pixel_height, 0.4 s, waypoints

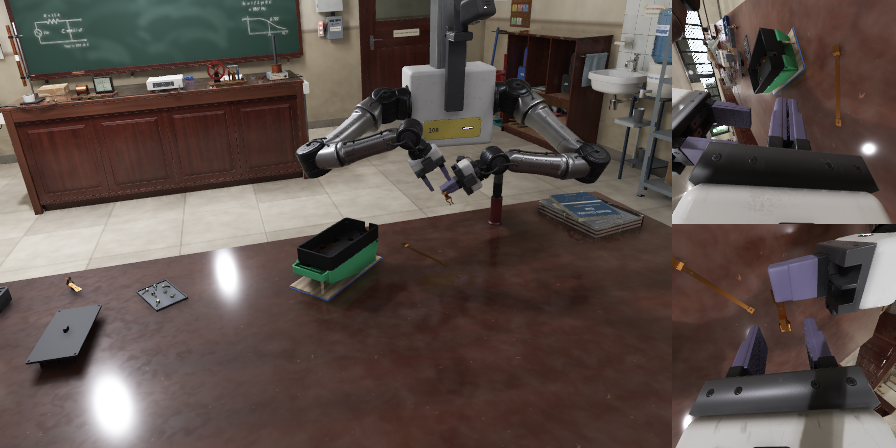R 279 527 1458, 50 87 2, 86 -50 4, 47. L 310 573 1504, -87 49 -4, 49 87 0, 1. Base. Camera 779, -2 41 91, 100 6 0

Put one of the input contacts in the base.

R439184239500500500486 L444188206500500500499 B500500500
